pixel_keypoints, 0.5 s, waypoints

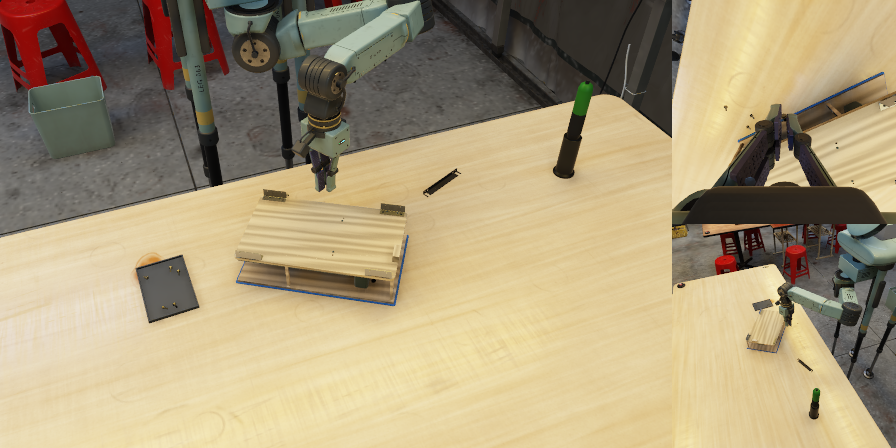R -18 -88 1356, 3 73 68, 76 43 -49, 6. Base. Camera 1713, -3 -73 -68

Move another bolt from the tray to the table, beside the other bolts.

R490397529489462525497465530
